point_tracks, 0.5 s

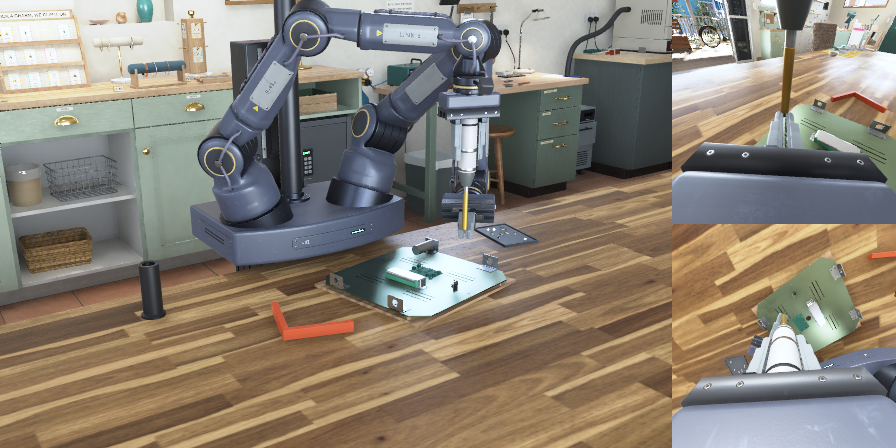R 260 -140 1474, 2 95 31, -97 9 -23, 35. L 266 16 1535, -22 52 -82, -97 -3 24, 3. Base. Camera 614, -2 -95 -31
0: (468.7, 91.6, 1.437)
1: (479.2, 151.6, 1.480)
2: (453.4, 153.5, 1.468)
10: (468.0, 201.6, 1.634)
11: (458.2, 230.5, 1.538)
12: (469.5, 230.9, 1.533)
base: (0.000, 0.000, 0.000)

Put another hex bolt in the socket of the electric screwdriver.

0: (469.0, 87.1, 1.434)
1: (471.5, 147.9, 1.473)
2: (462.1, 148.6, 1.469)
10: (468.4, 200.0, 1.648)
11: (457.4, 228.9, 1.553)
12: (471.8, 229.4, 1.546)
